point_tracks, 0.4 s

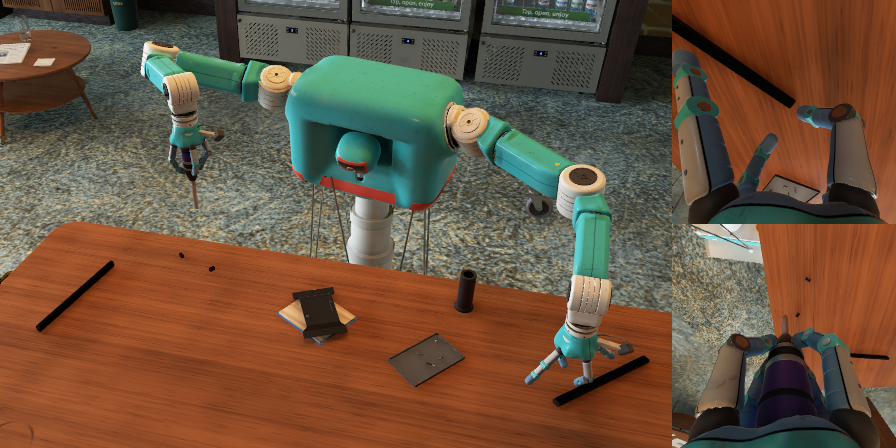R -360 -141 1723, 0 81 59, -90 25 -35, 27, tips 0 -18 123, 20 0 122, 0 23 122, -20 0 122. L 477 300 1404, 4 79 61, 31 57 -76, 33, tips 0 27 121, 95 0 109, 0 -19 119, -95 0 110. Base. Camera 1156, 1 -81 -58
0: (185.0, 123.7, 1.653)
1: (200.3, 164.5, 1.732)
2: (181.8, 168.7, 1.715)
3: (0.000, -0.018, 0.123)
4: (0.020, 0.000, 0.122)
5: (0.000, 0.023, 0.122)
6: (-0.020, 0.000, 0.122)
10: (579.1, 329.3, 1.330)
11: (576.4, 380.0, 1.383)
12: (561.6, 361.0, 1.424)
13: (0.000, 0.027, 0.121)
14: (0.095, 0.000, 0.109)
15: (0.000, -0.019, 0.119)
16: (-0.095, 0.000, 0.110)
base: (0.000, 0.000, 0.000)

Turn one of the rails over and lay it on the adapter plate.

0: (185.0, 123.3, 1.653)
1: (197.4, 164.8, 1.729)
2: (184.8, 167.7, 1.717)
3: (-0.001, 0.009, 0.106)
4: (-0.019, 0.002, 0.091)
5: (-0.002, -0.019, 0.087)
6: (0.020, 0.001, 0.088)
10: (573.7, 340.5, 1.345)
11: (573.0, 389.2, 1.399)
12: (555.6, 372.3, 1.436)
13: (0.000, 0.026, 0.123)
14: (0.093, 0.000, 0.111)
15: (0.000, -0.024, 0.123)
16: (-0.094, 0.000, 0.111)
